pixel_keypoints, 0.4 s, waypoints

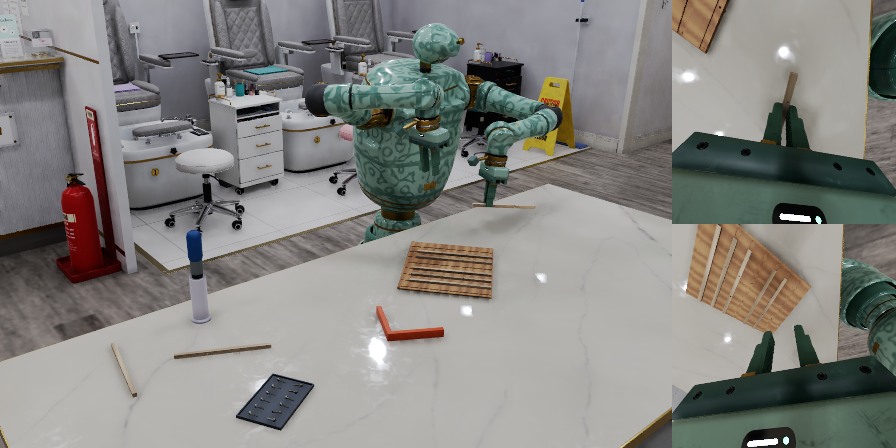R 261 -151 1834, 12 88 46, -58 -31 75, 29. L 476 -68 2081, -10 95 30, -20 -32 93, 8. Base. Camera 816, 0 -93 -38

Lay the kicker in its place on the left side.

R597367519616420528597423521 L662406491649460481654463487
